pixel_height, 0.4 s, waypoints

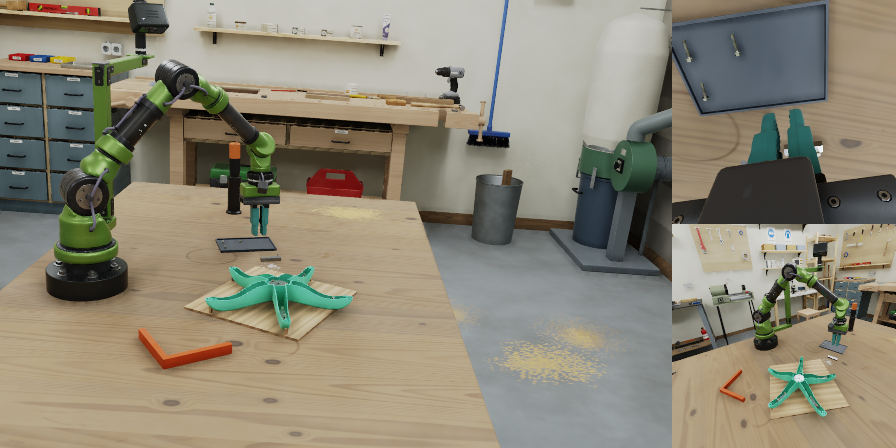R -161 568 1710, 2 100 -6, 93 0 36, 12. Camera 626, 2 30 95, 100 -7 0

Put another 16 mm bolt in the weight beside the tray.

R247225058543496517500
